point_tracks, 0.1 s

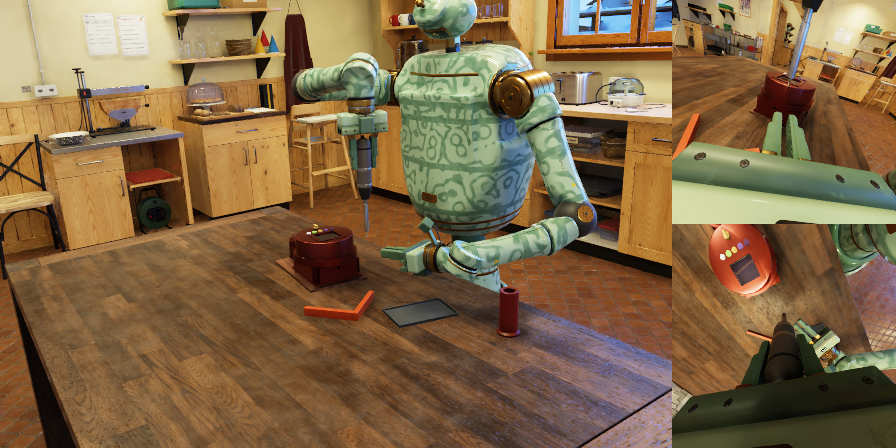R 66 -145 1452, 5 96 29, 97 -12 22, 36. L 126 68 1472, -74 -5 67, 66 -26 70, 8. Base. Camera 615, -6 -96 -29
0: (360.7, 111.5, 1.418)
1: (351.5, 163.5, 1.446)
2: (373.9, 161.2, 1.458)
10: (429.0, 255.7, 1.391)
11: (390.7, 249.6, 1.482)
12: (383.7, 253.0, 1.462)
base: (0.000, 0.000, 0.000)

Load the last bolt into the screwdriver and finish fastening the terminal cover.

0: (346.3, 108.4, 1.449)
1: (339.6, 159.1, 1.479)
2: (357.7, 157.3, 1.489)
10: (440.8, 251.4, 1.365)
11: (401.2, 245.4, 1.456)
12: (393.9, 248.9, 1.435)
